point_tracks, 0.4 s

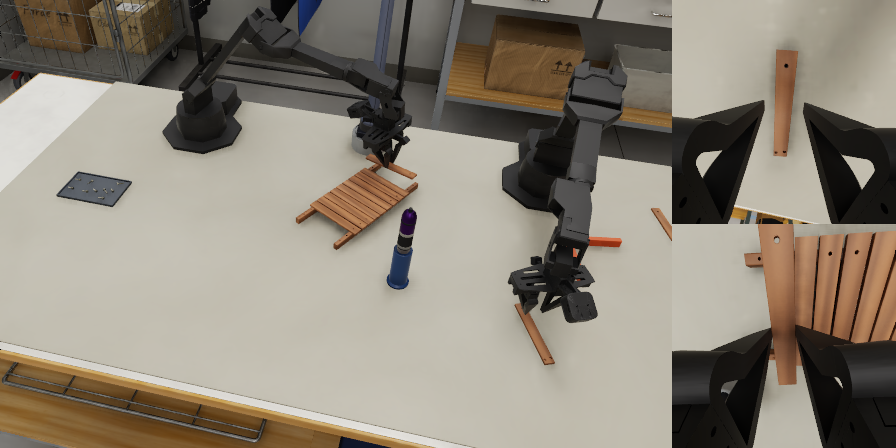R 131 -156 1364, 6 73 68, -65 55 -53, 20. L 392 169 1069, -5 72 69, 98 -8 15, 36. Camera 887, 4 -73 -69
0: (387.5, 119.9, 1.282)
1: (391.7, 157.1, 1.374)
2: (382.3, 164.7, 1.354)
10: (554.4, 268.0, 0.987)
11: (547.5, 307.3, 1.074)
12: (521.3, 310.2, 1.065)

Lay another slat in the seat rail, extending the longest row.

0: (387.4, 123.2, 1.301)
1: (391.0, 162.3, 1.387)
2: (382.4, 168.3, 1.368)
10: (554.2, 269.4, 0.989)
11: (547.3, 308.6, 1.076)
12: (521.2, 311.5, 1.067)
